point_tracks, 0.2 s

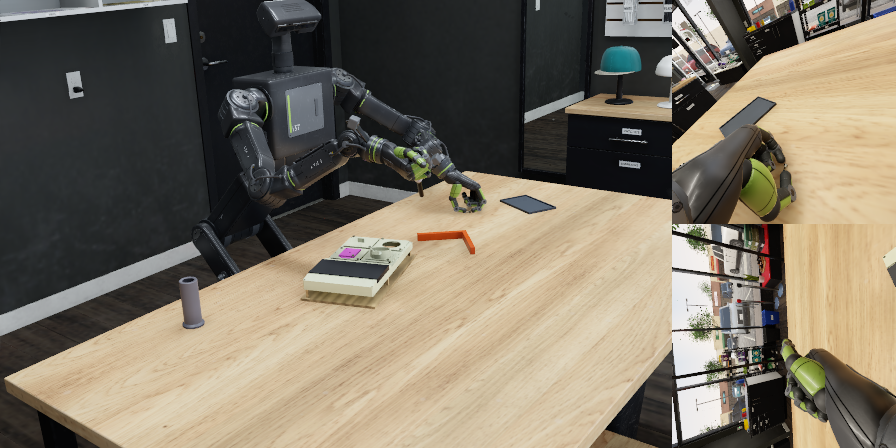R 237 -169 1782, 94 -28 -19, 14 84 -53, 0, tips 54 100 77, 22 32 65, 5 28 63, -11 27 62, -27 37 70. L 393 -29 2293, 8 99 7, -99 7 11, 4, tips 18 -33 106, 19 -61 108, 7 -43 74, -10 -40 66, -22 -39 60. Base. Camera 731, -6 -94 -32
0: (388.5, 164.7, 1.804)
1: (437.5, 146.1, 1.787)
2: (439.4, 152.9, 1.776)
3: (0.054, 0.100, 0.077)
4: (0.022, 0.032, 0.065)
5: (0.005, 0.028, 0.063)
6: (-0.011, 0.027, 0.062)
7: (-0.027, 0.037, 0.070)
10: (465.1, 172.6, 2.285)
11: (463.9, 213.5, 2.294)
12: (472.0, 212.9, 2.292)
13: (0.018, -0.033, 0.106)
14: (0.019, -0.061, 0.108)
15: (0.007, -0.043, 0.074)
16: (-0.010, -0.040, 0.066)
17: (-0.022, -0.039, 0.060)
base: (0.000, 0.000, 0.000)

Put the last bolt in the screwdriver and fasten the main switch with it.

0: (388.3, 164.2, 1.804)
1: (437.4, 145.8, 1.787)
2: (439.2, 152.7, 1.776)
4: (0.022, 0.035, 0.062)
5: (0.005, 0.033, 0.058)
6: (-0.012, 0.030, 0.057)
7: (-0.027, 0.037, 0.068)
10: (465.0, 174.1, 2.287)
11: (463.8, 214.9, 2.297)
12: (471.9, 214.4, 2.294)
13: (0.018, -0.034, 0.106)
17: (-0.021, -0.039, 0.059)
